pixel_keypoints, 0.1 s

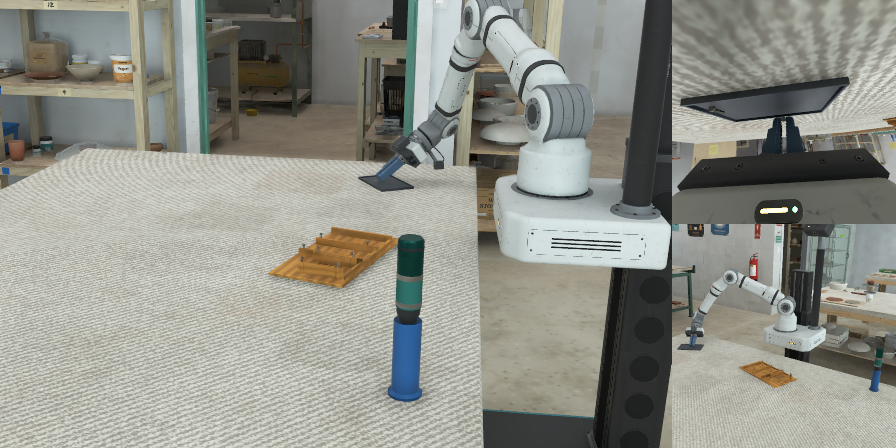R 124 -131 2272, -75 65 -11, 35 26 -90, 6. Base. Camera 1335, 1 -95 -30

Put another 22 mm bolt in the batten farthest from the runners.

R573374487544423482547424485 B500500500
